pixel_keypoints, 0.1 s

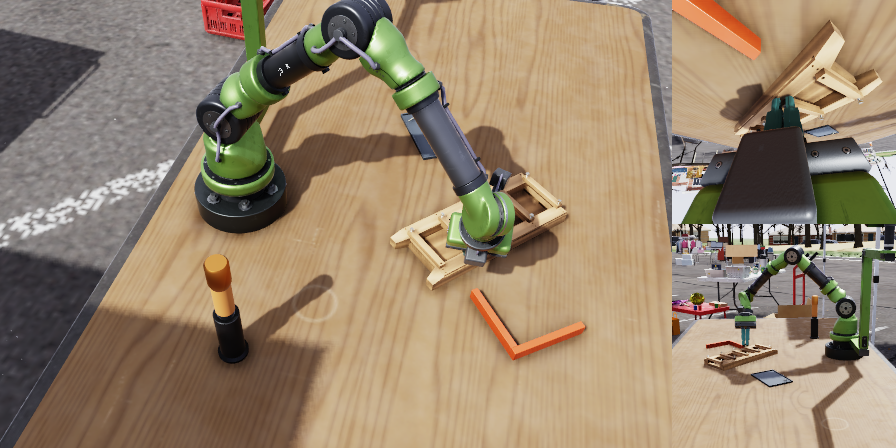R 234 41 1100, 11 25 96, -97 -17 16, 6. Camera 888, 1 -67 -74

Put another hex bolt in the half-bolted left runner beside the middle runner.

R642512502641538502628535502
